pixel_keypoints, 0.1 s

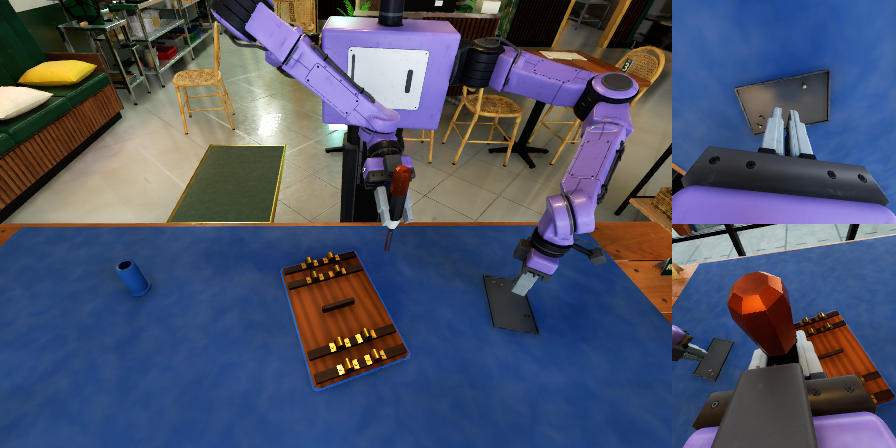R 120 -14 617, 13 96 -26, -98 10 -14, 35. L 422 143 710, -7 78 63, -51 51 -69, 10. Base. Camera 634, 2 -74 -68

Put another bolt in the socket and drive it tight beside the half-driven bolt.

R549406500570485499548489501 L703530508679595505676580508
